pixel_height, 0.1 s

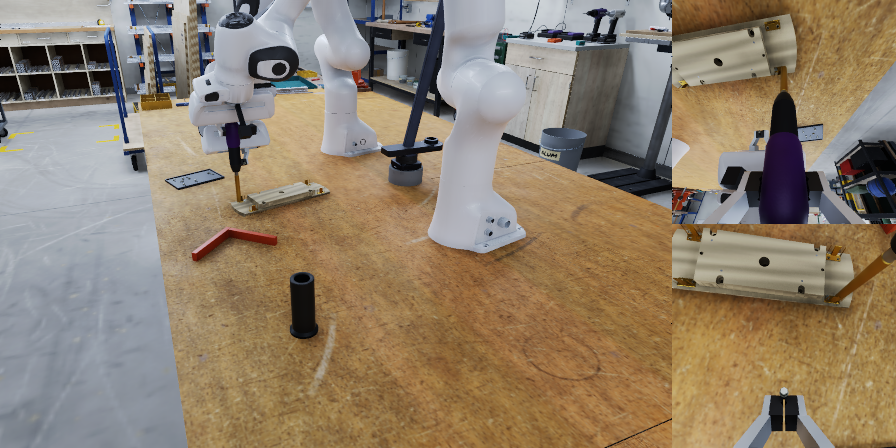R -270 435 1311, 25 88 -41, -77 -8 -64, 2. L -257 305 1164, -19 90 38, -89 0 -45, 34. Camera 509, 0 44 90, 100 0 0

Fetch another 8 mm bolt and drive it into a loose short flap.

R255163072487504487498 L231130201500500500466
